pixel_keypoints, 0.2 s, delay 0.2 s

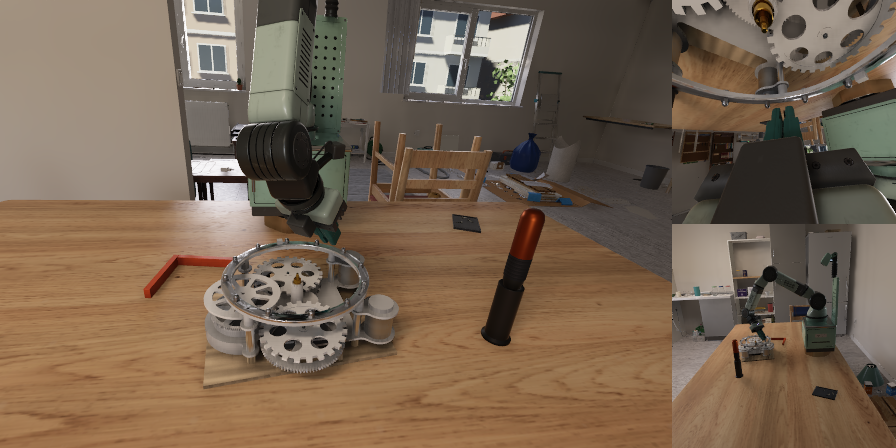R -11 19 610, 29 49 82, -87 -21 44, 6. Camera 1158, 6 -92 -40

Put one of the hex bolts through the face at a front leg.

R468472507496528508487523504
